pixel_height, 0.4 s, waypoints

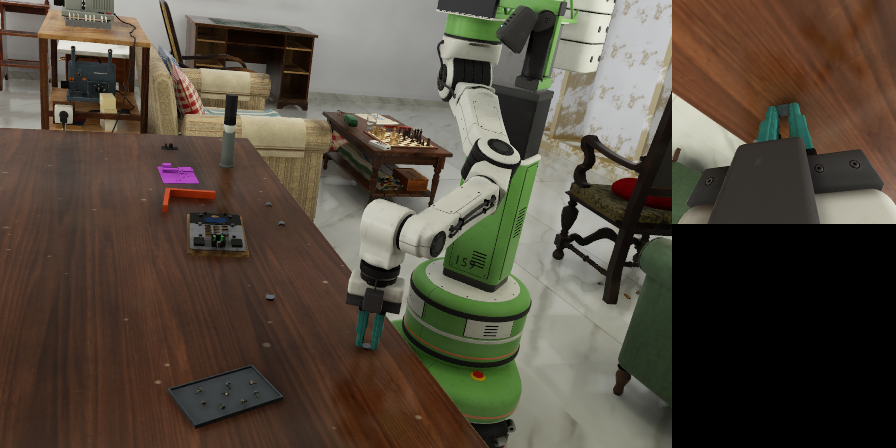R 139 611 1028, 0 100 0, -98 0 19, 16. Base. Camera 629, 5 36 93, 99 -13 0

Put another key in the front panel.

R344302058500494501484 B500500500
